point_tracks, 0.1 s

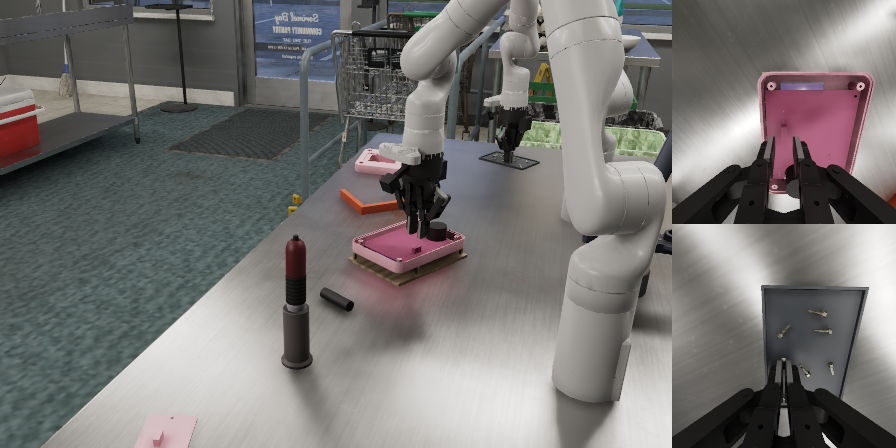R 500 -200 1891, 1 92 39, 70 -28 66, 2. L 156 -1 1244, -1 92 39, -64 -30 70, 20. Camera 579, 0 -92 -39
0: (511.7, 113.0, 1.845)
1: (505.6, 154.7, 1.884)
2: (509.6, 153.1, 1.898)
10: (420.9, 162.0, 1.198)
11: (409.4, 219.2, 1.259)
12: (424.9, 225.5, 1.230)

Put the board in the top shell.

0: (511.7, 113.4, 1.845)
1: (505.7, 155.0, 1.885)
2: (509.4, 153.5, 1.898)
10: (420.6, 161.6, 1.197)
11: (408.1, 218.4, 1.259)
12: (425.5, 225.6, 1.228)
